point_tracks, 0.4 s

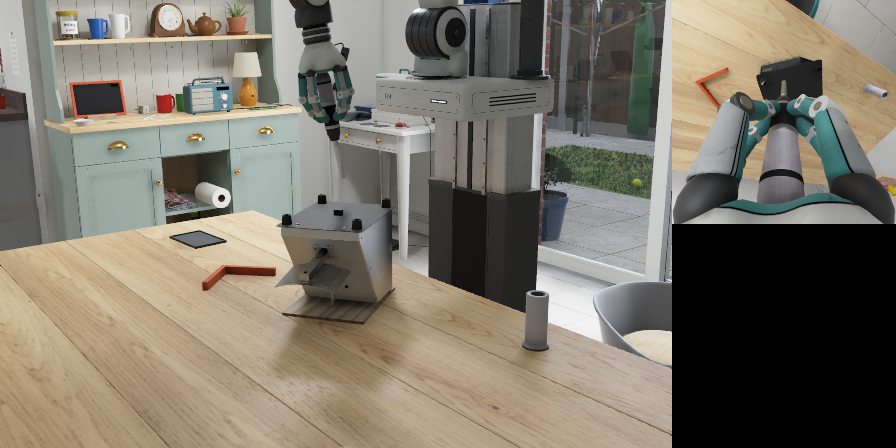R -12 -231 1686, 17 96 20, 7 19 -98, 25, tips 0 -21 146, 19 -7 147, 12 16 146, -12 16 146, -20 -7 147. Base. Camera 571, -2 -97 -24
0: (319.5, 56.0, 1.662)
1: (328.8, 112.8, 1.708)
2: (330.1, 114.1, 1.664)
3: (0.000, -0.021, 0.146)
4: (0.019, -0.007, 0.147)
5: (0.012, 0.016, 0.146)
6: (-0.012, 0.016, 0.146)
7: (-0.020, -0.007, 0.147)
base: (0.000, 0.000, 0.000)

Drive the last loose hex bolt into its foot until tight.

0: (301.9, 56.3, 1.674)
1: (317.9, 111.7, 1.710)
2: (310.8, 114.0, 1.685)
3: (-0.002, -0.002, 0.134)
4: (-0.008, 0.002, 0.129)
5: (-0.002, -0.001, 0.133)
6: (0.003, -0.009, 0.127)
7: (0.008, 0.002, 0.129)
